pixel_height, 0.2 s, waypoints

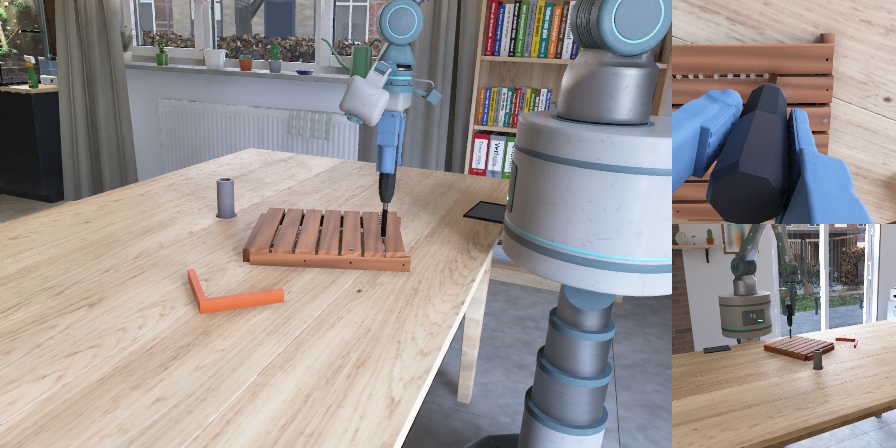R 99 222 1011, -2 100 0, -33 0 -95, 29. Base. Camera 405, 1 32 95, 100 -3 0

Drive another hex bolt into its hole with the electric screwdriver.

R385164183500500500471 B500500500
